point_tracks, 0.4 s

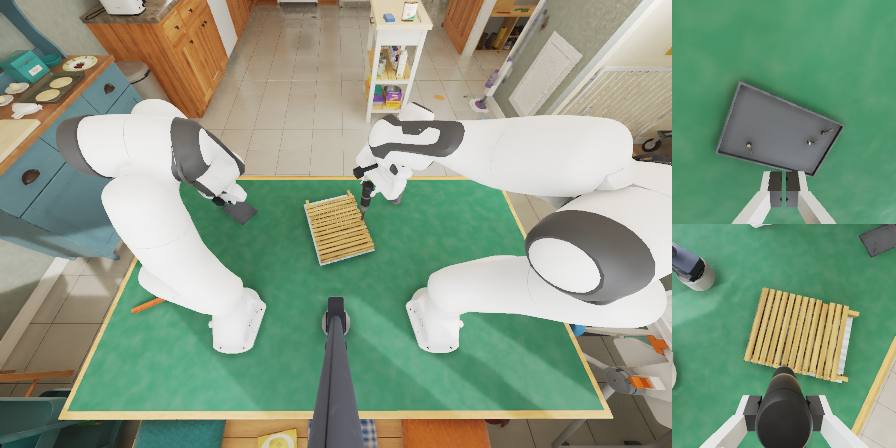R 113 -126 773, -40 64 66, -50 -76 43, 36. L -471 -102 1007, 16 46 87, 97 10 -23, 3. Head 0 60. Camera 1656, 0 -50 -87
0: (387.0, 157.6, 0.694)
1: (372.2, 192.1, 0.760)
2: (363.1, 180.9, 0.785)
10: (213.2, 184.1, 0.902)
11: (232.4, 200.6, 1.004)
12: (227.9, 200.1, 1.010)
head: (-0.001, 1.048)

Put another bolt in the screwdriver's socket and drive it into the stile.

0: (386.8, 157.4, 0.693)
1: (371.2, 191.0, 0.762)
2: (363.7, 181.7, 0.782)
10: (212.6, 189.5, 0.928)
11: (227.8, 206.2, 1.031)
12: (222.2, 205.9, 1.033)
head: (-0.002, 1.049)
